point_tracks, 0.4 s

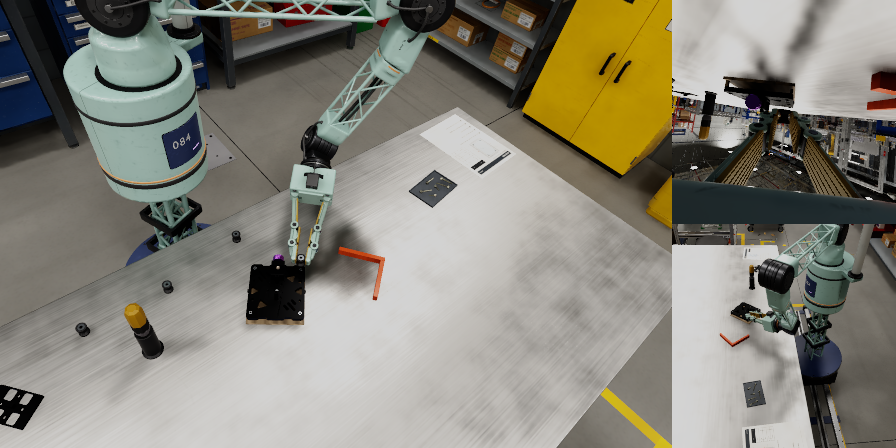R -89 78 1153, -12 92 -37, 99 14 1, 23. Base. Camera 1011, 9 -64 -76
0: (307.7, 211.0, 1.198)
1: (292.7, 251.7, 1.152)
2: (309.1, 254.0, 1.153)
base: (0.000, 0.000, 0.000)

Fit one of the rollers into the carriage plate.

0: (307.7, 212.5, 1.200)
1: (295.1, 253.5, 1.155)
2: (306.7, 255.1, 1.155)
